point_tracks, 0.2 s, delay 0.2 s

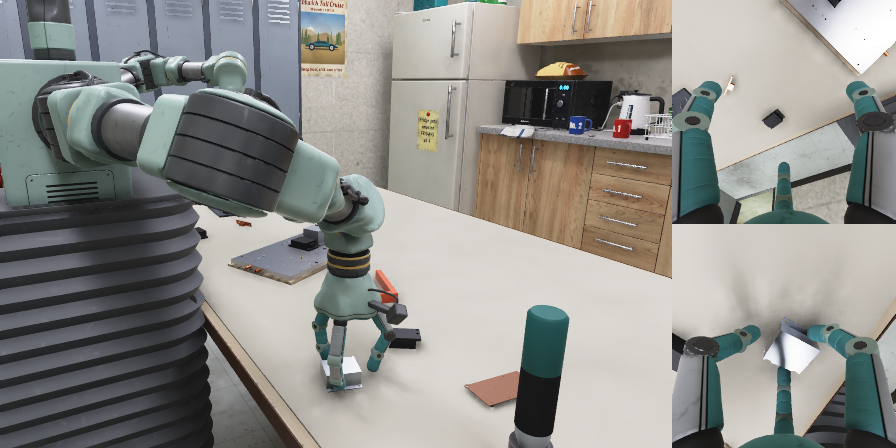R 16 208 738, -1 96 27, -97 5 -23, 61, tips 0 -39 146, 34 19 147, -33 19 147. L -266 -155 1325, -1 96 27, 50 24 -83, 142, tips 0 82 147, 71 -41 147, -71 -41 147. Base. Camera 421, 1 -96 -27
0: (347.2, 289.0, 0.706)
1: (372.2, 361.6, 0.748)
2: (318.7, 368.1, 0.729)
3: (0.000, -0.039, 0.146)
4: (0.034, 0.019, 0.147)
5: (-0.033, 0.019, 0.147)
10: (231.7, 117.4, 1.293)
11: (244.6, 168.6, 1.258)
12: (224.1, 159.7, 1.393)
13: (0.000, 0.082, 0.147)
14: (0.071, -0.041, 0.147)
15: (-0.071, -0.041, 0.147)
base: (0.000, 0.000, 0.000)

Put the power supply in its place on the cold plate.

0: (346.9, 289.9, 0.707)
1: (368.7, 362.8, 0.747)
2: (321.9, 368.6, 0.731)
3: (0.000, -0.034, 0.146)
4: (0.030, 0.017, 0.147)
5: (-0.028, 0.016, 0.147)
10: (231.7, 117.4, 1.293)
11: (244.6, 168.6, 1.258)
12: (224.0, 159.7, 1.393)
